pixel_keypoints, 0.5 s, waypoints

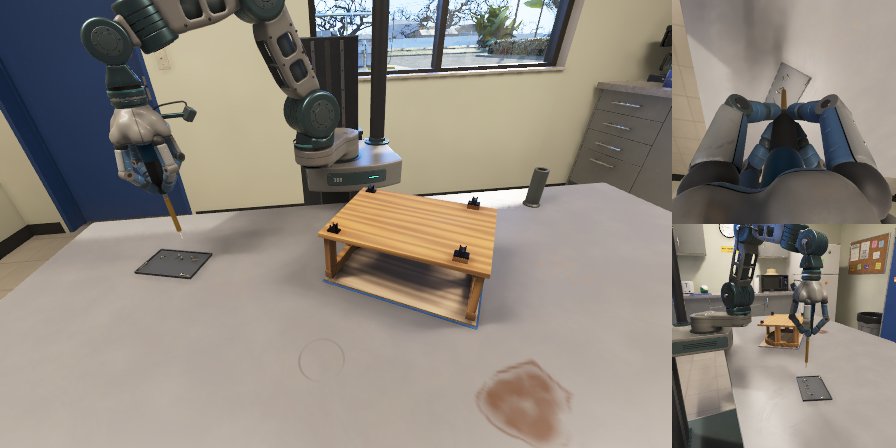R -377 -87 653, 5 86 51, -50 47 -73, 19, tips 0 -19 155, 19 0 155, 0 19 155, -19 0 155. Base. Camera 448, -4 -86 -51

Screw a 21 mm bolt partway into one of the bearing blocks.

R298327472325414466315420483t500521487i468500478m500467477r533500477 B500500500
